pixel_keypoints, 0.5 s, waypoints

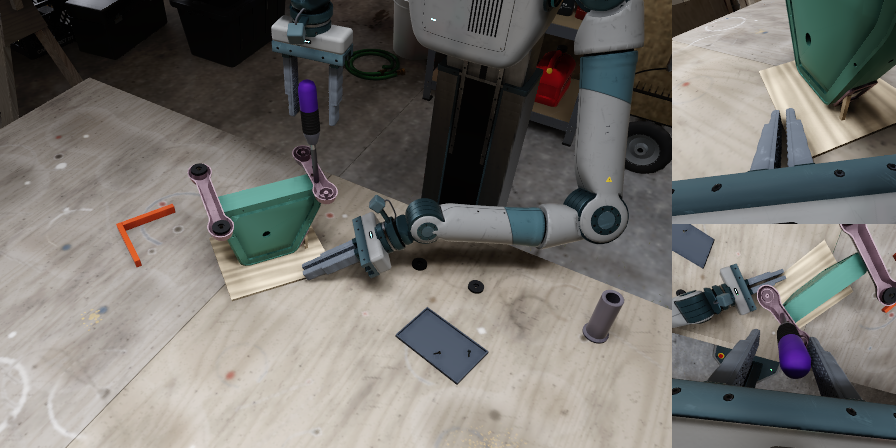R -40 -203 1117, 0 72 70, -92 -27 28, 68. L -54 96 1268, -89 39 24, -11 -70 71, 8. Base. Camera 976, 0 -72 -70

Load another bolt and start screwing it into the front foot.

R465243502492339499452328501 L525545513476573519477591516 B500500500
